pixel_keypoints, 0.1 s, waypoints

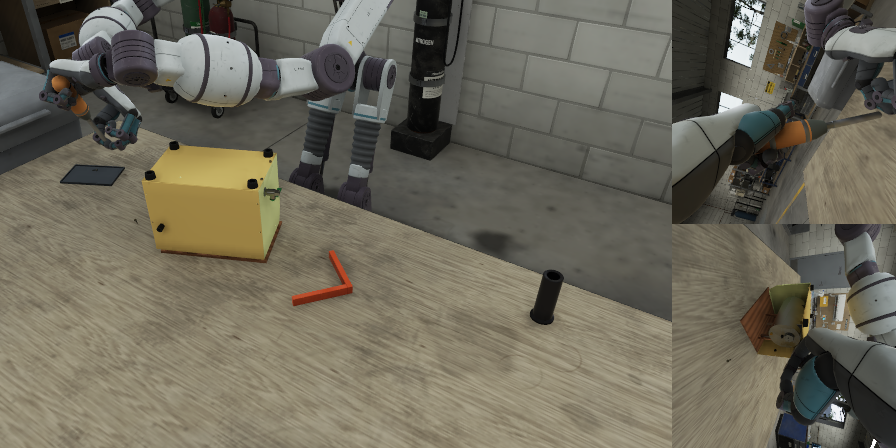R -547 -182 1400, -25 93 -26, 95 19 -25, 0, tips 24 50 134, 28 64 135, 9 55 88. L -598 -221 1210, -62 76 19, 72 65 -27, 0, tips 85 -117 98, 31 -39 87, 7 -40 73. Base. Camera 856, 0 -81 -58

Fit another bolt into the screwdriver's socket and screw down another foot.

R290319500268384500277387499t500503499i500499499m500500499 L251230466222308467216300467t498500501i500499494m501494497 B500500500
